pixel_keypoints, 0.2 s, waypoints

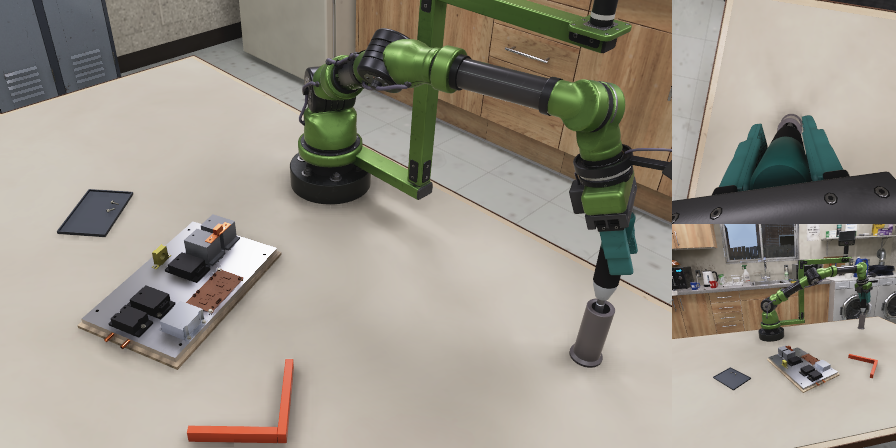R 385 42 886, 35 84 42, -44 54 -72, 38. Camera 757, 0 -81 -59

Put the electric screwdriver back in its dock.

R771445508784552494783565525
